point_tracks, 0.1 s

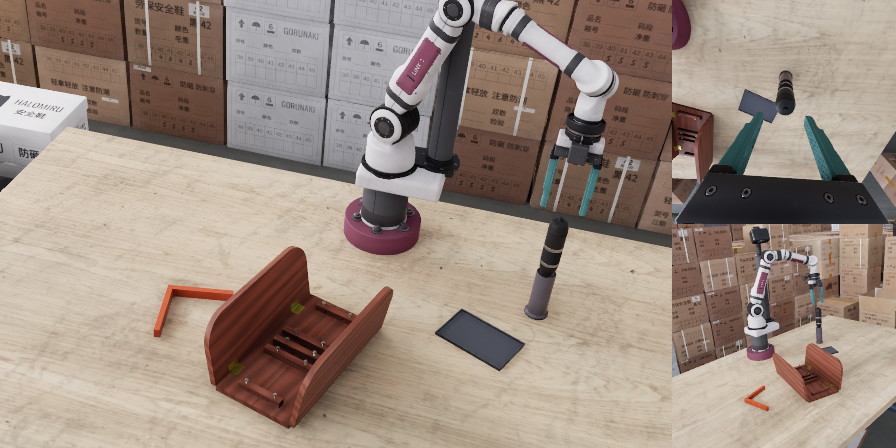R 425 -37 1667, -11 87 48, 95 24 -21, 60. Camera 1195, 7 -80 -59
0: (578.8, 144.5, 1.610)
1: (541.6, 198.2, 1.676)
2: (584.8, 208.4, 1.658)

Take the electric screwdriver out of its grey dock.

0: (576.2, 156.3, 1.623)
1: (539.4, 209.1, 1.689)
2: (582.1, 219.3, 1.672)
